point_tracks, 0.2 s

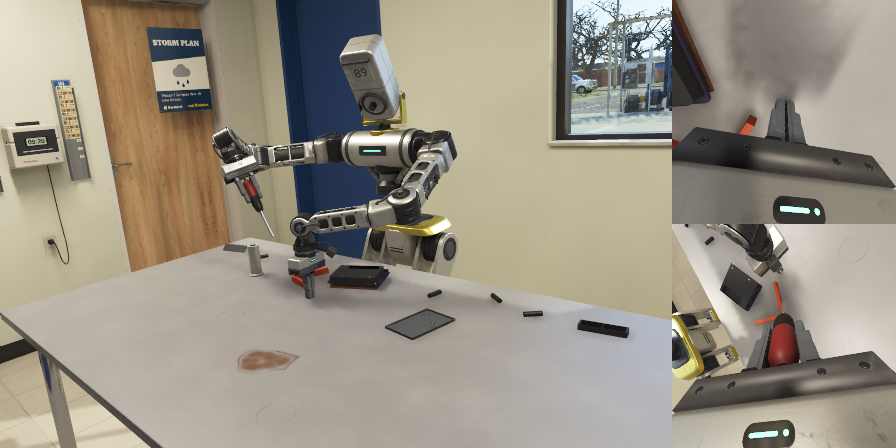R -257 -85 1614, 46 88 -12, -84 38 -38, 30. L -76 204 1514, 9 97 23, -61 23 -76, 2. Base. Camera 549, -9 -97 -23
0: (235.8, 162.4, 1.628)
1: (259.6, 193.0, 1.623)
2: (245.2, 198.7, 1.604)
10: (304.9, 253.7, 1.486)
11: (306.7, 294.2, 1.505)
12: (311.4, 291.7, 1.522)
base: (0.000, 0.000, 0.000)

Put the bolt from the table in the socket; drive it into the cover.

0: (235.7, 162.2, 1.628)
1: (258.2, 193.3, 1.621)
2: (246.6, 198.0, 1.606)
10: (305.0, 253.6, 1.487)
11: (306.8, 294.1, 1.506)
12: (311.4, 291.7, 1.521)
